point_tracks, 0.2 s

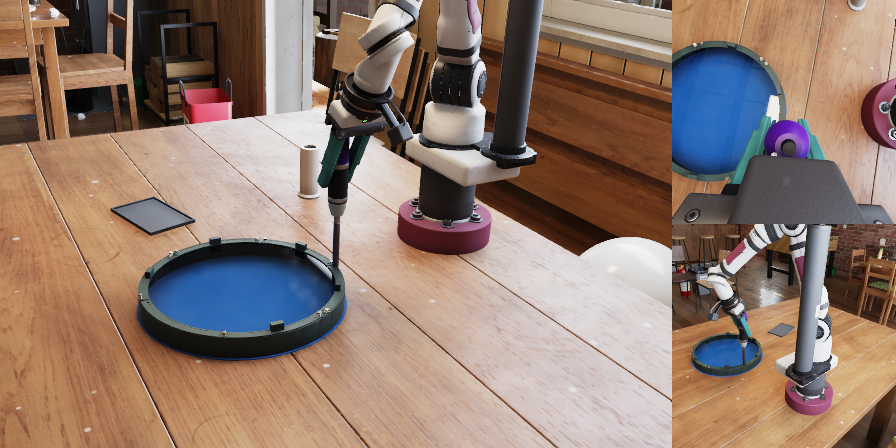R 0 -72 1140, -27 67 69, 83 -21 52, 30. Camera 585, 3 -91 -41
0: (357.5, 114.2, 1.057)
1: (320.8, 178.5, 1.126)
2: (348.2, 172.6, 1.153)

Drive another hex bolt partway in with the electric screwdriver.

0: (357.4, 107.7, 1.054)
1: (329.0, 170.8, 1.132)
2: (340.0, 168.6, 1.142)
